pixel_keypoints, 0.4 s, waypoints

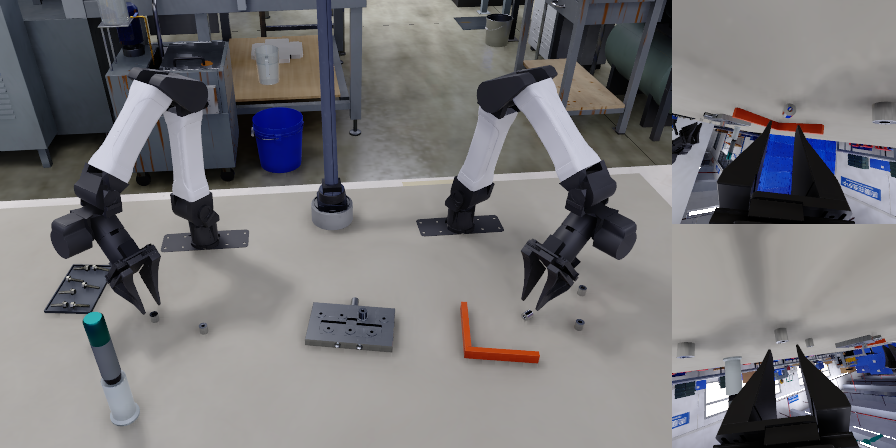R -365 157 1187, 57 82 -3, 68 -45 58, 31. L 382 148 1179, -61 79 3, 59 48 -64, 31. Camera 847, -1 -81 -58

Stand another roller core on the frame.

R280543500 L730554510704637508683615509
